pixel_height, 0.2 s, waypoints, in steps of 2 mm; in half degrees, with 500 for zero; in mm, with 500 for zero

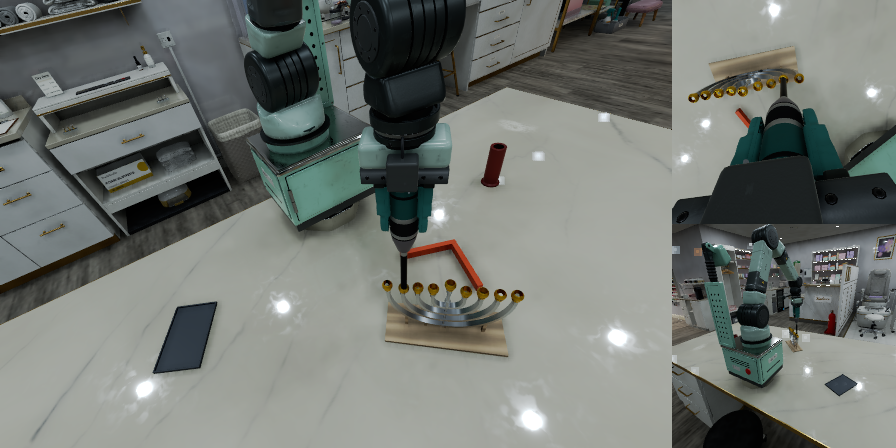R 49 284 298, 0 100 -2, -98 0 20, 37. Camera 1330, -10 68 72, 99 15 0

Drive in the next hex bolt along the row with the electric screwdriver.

R402216525502500500484
